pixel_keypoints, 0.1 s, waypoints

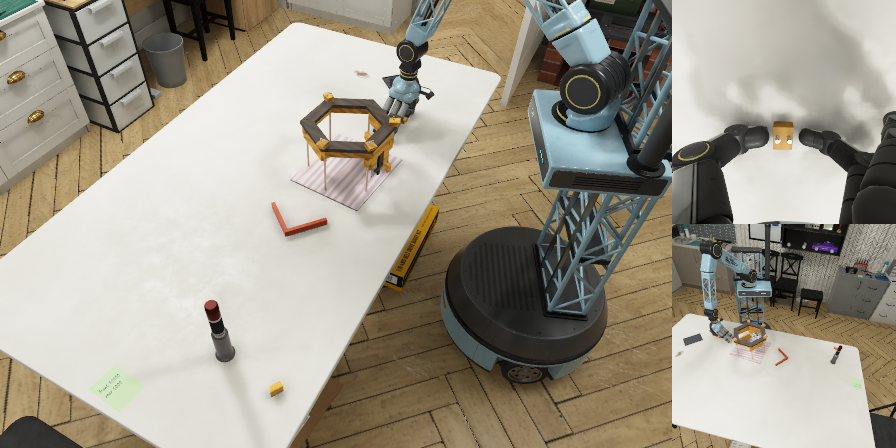R 239 -376 1917, -4 71 71, -60 55 -58, 35, tips 0 -30 157, 30 124 157, 0 29 160, -30 124 157. Base. Camera 1154, 0 -68 -73

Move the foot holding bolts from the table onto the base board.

R569302501567342499561350502t500505501i500499501m500495500r500499501 B500500500
